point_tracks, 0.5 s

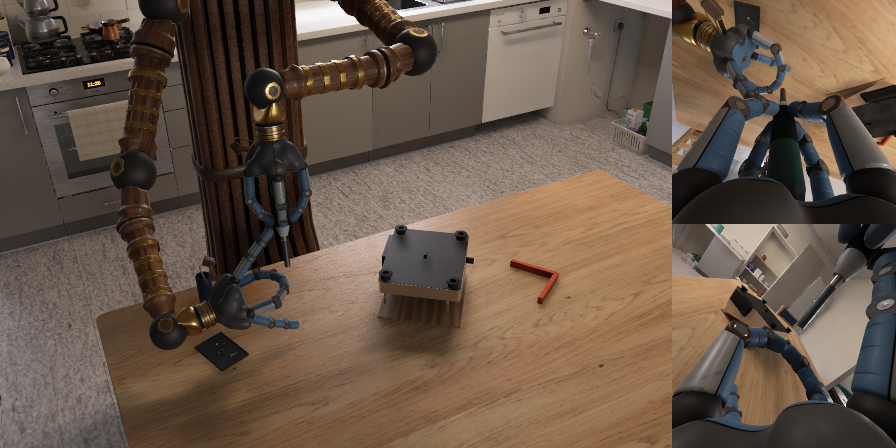R -115 127 1533, 89 -38 27, 43 45 -78, 0, tips 0 -8 162, 136 0 165, 0 8 163, -137 0 165. L -120 -18 1471, 9 91 40, -16 -38 91, 25, tips 0 22 178, 23 0 178, 0 -23 178, -22 -1 178. Base. Camera 1832, -4 -86 -51
0: (236.4, 299.9, 1.501)
1: (283.2, 276.2, 1.541)
2: (286.4, 280.7, 1.525)
3: (0.000, -0.008, 0.162)
4: (0.136, 0.000, 0.165)
5: (0.000, 0.008, 0.163)
6: (-0.137, 0.000, 0.165)
10: (273.5, 163.0, 1.423)
11: (279.5, 210.9, 1.492)
12: (281.2, 218.6, 1.450)
13: (0.000, 0.022, 0.178)
14: (0.023, 0.000, 0.178)
15: (0.000, -0.023, 0.178)
16: (-0.022, -0.001, 0.178)
base: (0.000, 0.000, 0.000)

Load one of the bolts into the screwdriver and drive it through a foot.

0: (236.3, 299.9, 1.501)
1: (283.1, 276.2, 1.541)
2: (286.3, 280.7, 1.525)
3: (0.000, -0.007, 0.161)
5: (0.001, 0.007, 0.162)
10: (273.4, 161.1, 1.425)
11: (279.7, 210.4, 1.486)
12: (281.6, 215.4, 1.458)
13: (0.001, 0.001, 0.165)
14: (-0.011, -0.004, 0.155)
15: (0.000, 0.014, 0.152)
16: (0.013, -0.001, 0.154)
